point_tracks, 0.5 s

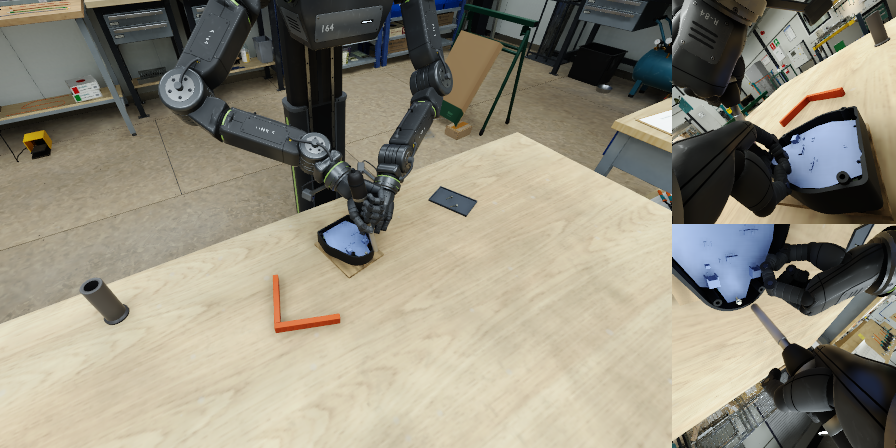R 74 7 648, 22 79 -58, 88 9 47, 0, tips 35 50 87, 17 33 60, 4 29 58, -8 25 54, -20 31 46. L 71 26 804, -22 86 46, 25 -40 88, 0, tips 13 -40 87, 18 -40 90, 6 -37 54, -9 -36 48, -19 -35 44. Base. Camera 617, -1 -72 -70
0: (356.5, 183.0, 0.717)
1: (368.2, 226.3, 0.644)
2: (376.6, 227.2, 0.653)
3: (0.035, 0.050, 0.087)
4: (0.017, 0.033, 0.060)
5: (0.004, 0.029, 0.058)
6: (-0.008, 0.025, 0.054)
7: (-0.020, 0.031, 0.046)
10: (378.0, 189.1, 0.749)
11: (364.9, 232.1, 0.813)
12: (363.5, 235.6, 0.795)
13: (0.013, -0.040, 0.087)
14: (0.018, -0.040, 0.090)
15: (0.006, -0.037, 0.054)
16: (-0.009, -0.036, 0.048)
17: (-0.019, -0.035, 0.044)
base: (0.000, 0.000, 0.000)

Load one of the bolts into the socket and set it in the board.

0: (356.0, 183.8, 0.717)
1: (367.6, 227.5, 0.643)
2: (376.1, 228.3, 0.653)
3: (0.027, 0.060, 0.082)
4: (0.017, 0.037, 0.048)
5: (0.005, 0.037, 0.045)
6: (-0.008, 0.036, 0.041)
7: (-0.018, 0.034, 0.040)
10: (377.9, 188.2, 0.745)
11: (364.8, 231.4, 0.809)
12: (363.4, 235.0, 0.792)
13: (0.015, -0.039, 0.089)
14: (0.016, -0.040, 0.090)
15: (0.006, -0.037, 0.058)
16: (-0.009, -0.035, 0.051)
17: (-0.017, -0.034, 0.046)
